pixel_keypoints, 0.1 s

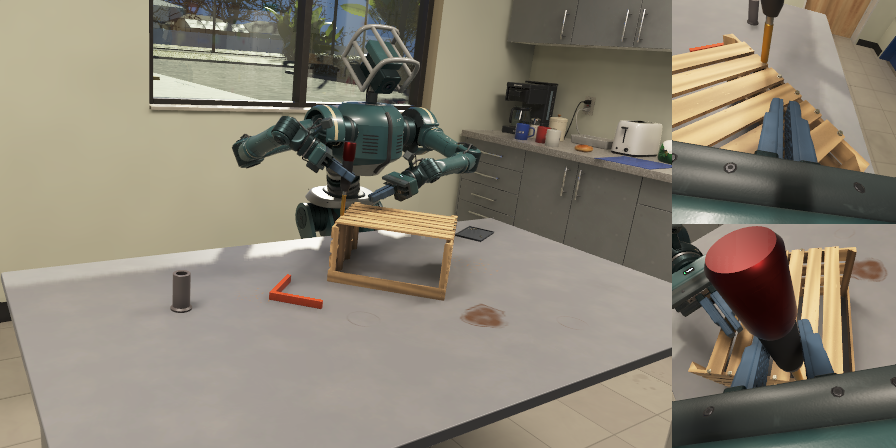R 37 -130 1618, 81 56 16, 2 26 -97, 29. L 109 -77 1729, -83 40 -39, -51 -28 81, 4. Base. Camera 589, 8 -96 -28

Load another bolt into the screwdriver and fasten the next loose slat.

R476390501512428492513430510 L568436499533459502539463498 B500500500
